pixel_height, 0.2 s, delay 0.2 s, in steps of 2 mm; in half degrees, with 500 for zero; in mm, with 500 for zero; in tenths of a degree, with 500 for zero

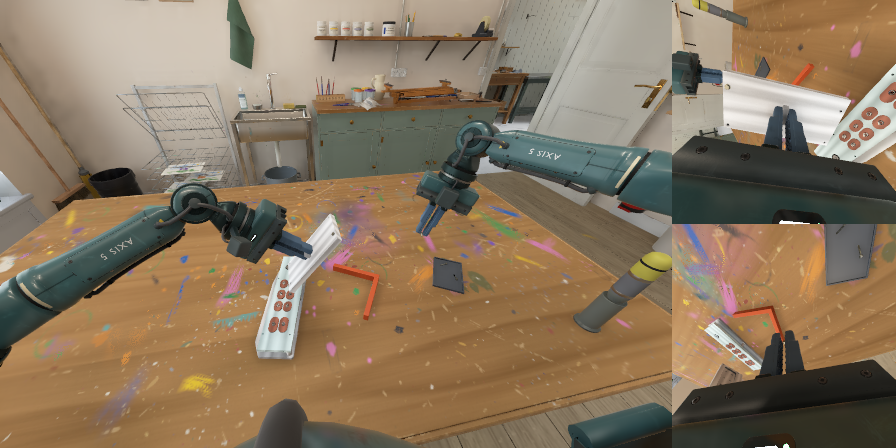R 203 335 432, -30 95 -8, 90 25 -36, 6. L -64 329 351, 77 62 14, -61 79 -12, 6. Base. Camera 1277, 0 60 80, 100 0 0

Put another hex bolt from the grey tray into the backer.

R400219488522443531494 L303250474500500500494 B500500500
